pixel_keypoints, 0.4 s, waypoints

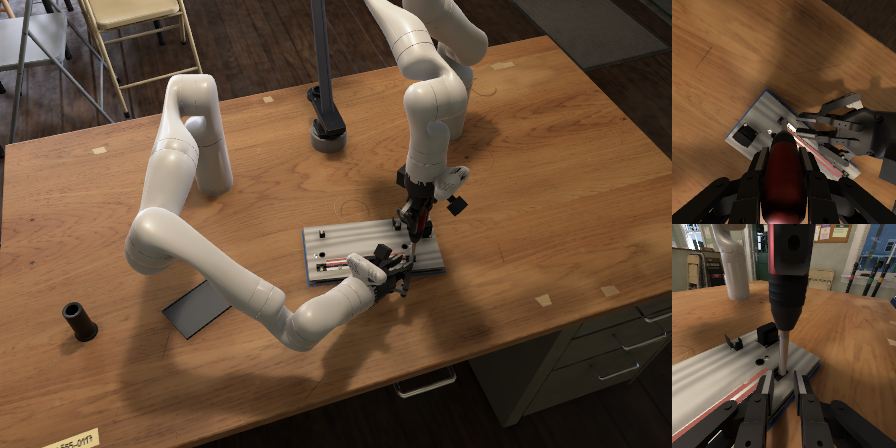R 142 91 1287, 63 -32 71, 75 48 -46, 22. L 173 -12 1219, 2 64 77, -67 58 -47, 32. Camera 1109, 0 -63 -77

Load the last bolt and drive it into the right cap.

R531592500 L585430501577494507583485495
